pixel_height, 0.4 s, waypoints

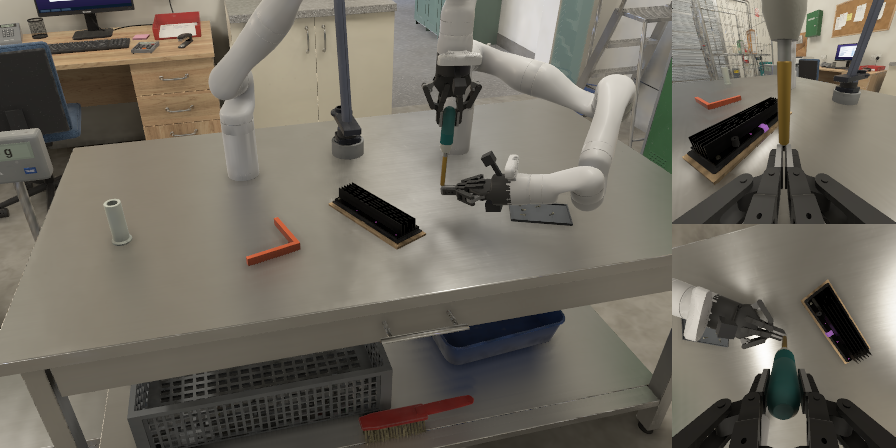R 250 507 1242, 0 100 1, -100 0 0, 31. L 271 699 1233, -90 20 38, 39 0 92, 2. Camera 778, -1 54 84, 100 2 0

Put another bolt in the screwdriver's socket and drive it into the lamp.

R448115270500499500469 L450189079500500500498
